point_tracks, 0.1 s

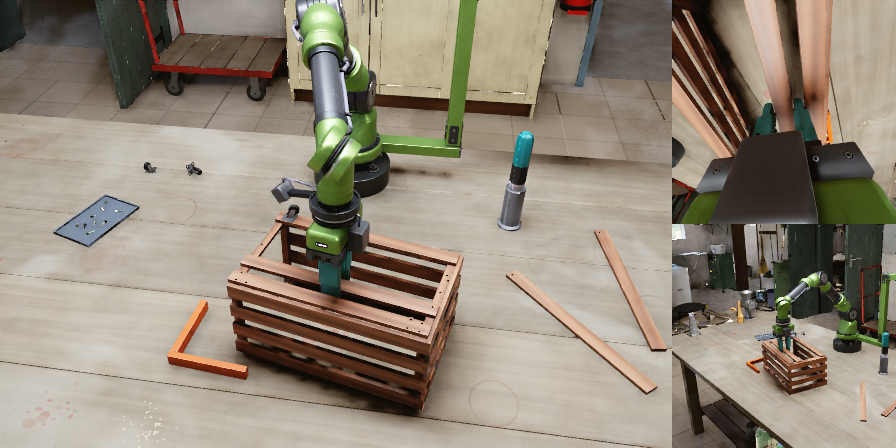R 0 86 958, 1 79 61, -37 57 -73, 28. Camera 805, -1 -79 -61
0: (334.0, 216.1, 0.885)
1: (340.6, 270.7, 0.975)
2: (328.5, 291.1, 0.940)

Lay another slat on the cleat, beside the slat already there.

0: (333.5, 213.0, 0.883)
1: (340.2, 268.0, 0.973)
2: (328.1, 288.4, 0.938)
